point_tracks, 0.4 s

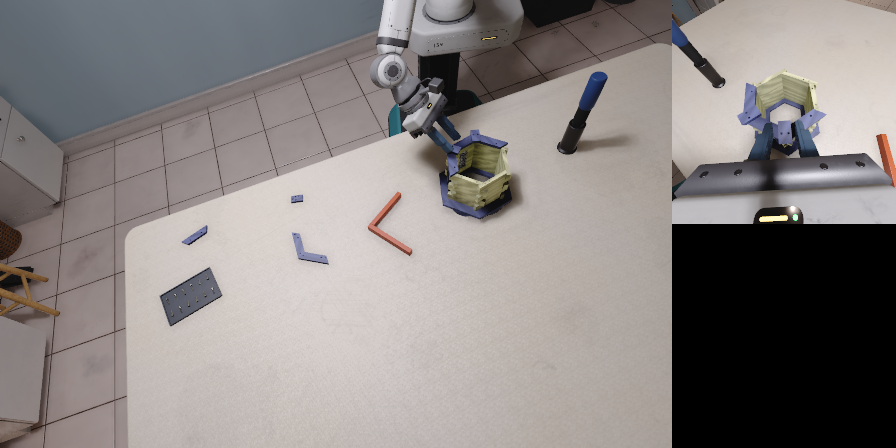R 273 -196 977, 71 62 33, -52 78 -36, 31. Base. Camera 937, -17 -50 -85
0: (417.4, 104.3, 0.938)
1: (454.4, 133.0, 0.986)
2: (445.5, 148.1, 0.968)
base: (0.000, 0.000, 0.000)

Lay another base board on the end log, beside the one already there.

0: (417.2, 103.2, 0.935)
1: (454.2, 132.0, 0.984)
2: (445.3, 147.2, 0.965)
